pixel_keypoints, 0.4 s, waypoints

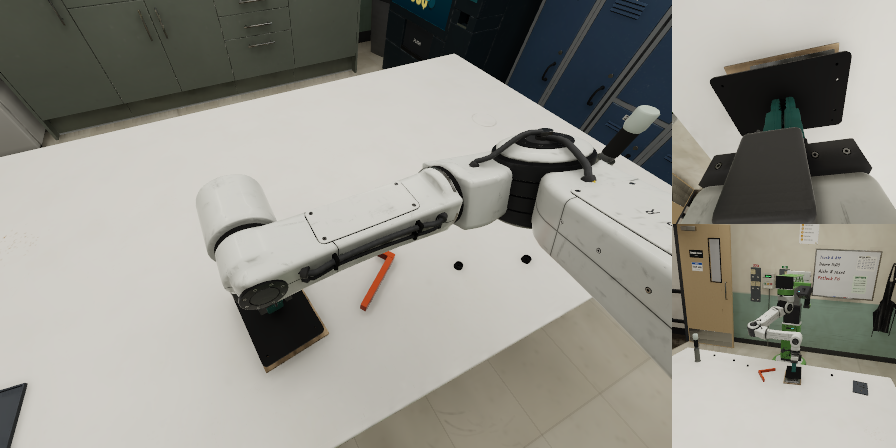R -108 129 500, 0 61 79, -53 -67 52, 8. Base. Head -25 52. Camera 536, 0 -62 -79

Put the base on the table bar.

R425568524441626523436611516 B500500500 E504503
